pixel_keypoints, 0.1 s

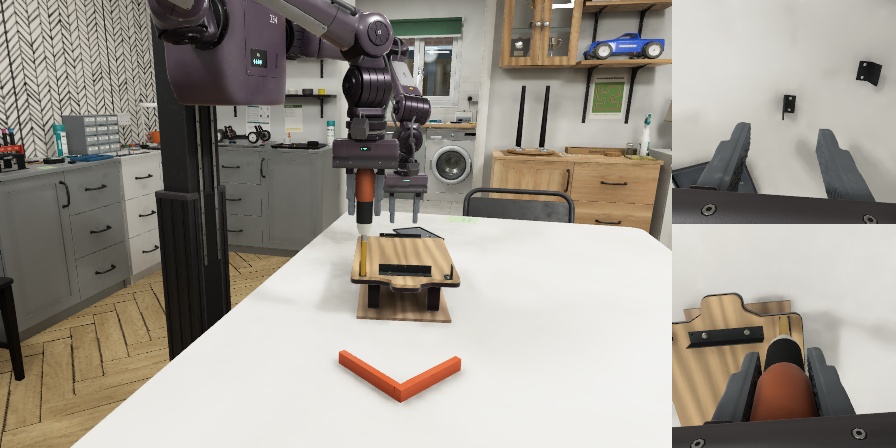R 51 -28 855, -1 97 25, -100 -3 9, 34. L 181 -15 1294, -1 97 25, -100 -1 1, 50. Base. Camera 395, 1 -97 -25

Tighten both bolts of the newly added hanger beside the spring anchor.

R529376501533478502521477499 L568424500553490500579490500 B500500500
